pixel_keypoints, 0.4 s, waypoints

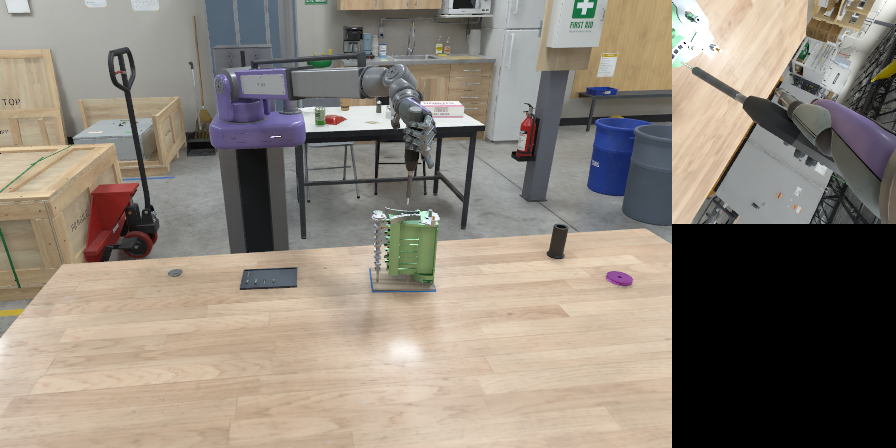R 149 -156 1024, -52 70 -49, 85 36 -37, 0, tips 65 96 79, 21 45 90, 5 37 84, -11 33 79, -28 42 74. Base. Camera 659, -1 -91 -42

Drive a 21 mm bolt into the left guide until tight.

R588351502561399502569403502t499499501i500498496m500500495r500499495l500501500 B500500500
